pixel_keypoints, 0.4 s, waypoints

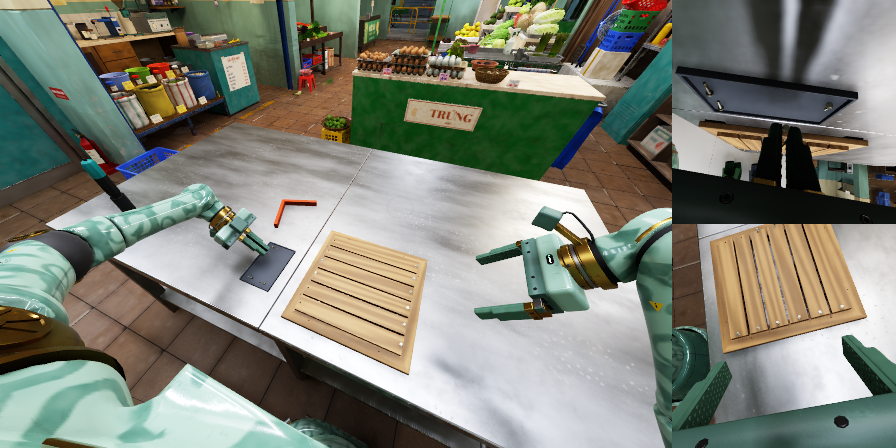R 272 109 410, -54 39 75, 42 -64 64, 110. L -211 74 651, 71 65 27, 42 -70 57, 6. Base. Head 23 46. Camera 562, 0 -70 -72

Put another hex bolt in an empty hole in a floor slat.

R732563500 L408495451445530481441537500 B500500500 E501500
